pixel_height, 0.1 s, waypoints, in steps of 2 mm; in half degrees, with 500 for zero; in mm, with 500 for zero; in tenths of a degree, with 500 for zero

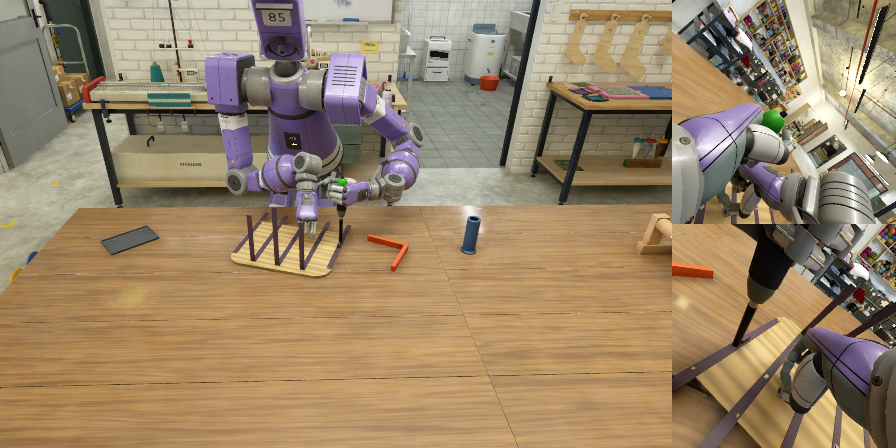R -64 760 1227, 0 100 0, 0 0 -100, 0, tips 17 41 106, 20 50 108, 7 45 64, -10 43 57. L -32 593 1238, -96 -3 26, 26 6 96, 0, tips 35 -65 102, 20 -39 66, 5 -38 66, -10 -36 60. Base. Camera 1547, 1 50 86, 100 -2 0

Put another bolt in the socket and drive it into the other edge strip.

R311235394500500500501t501503498i500499499m500500500r500500500 L321186476500500500500t500499499i501492491m500493493r499491494 B500500500
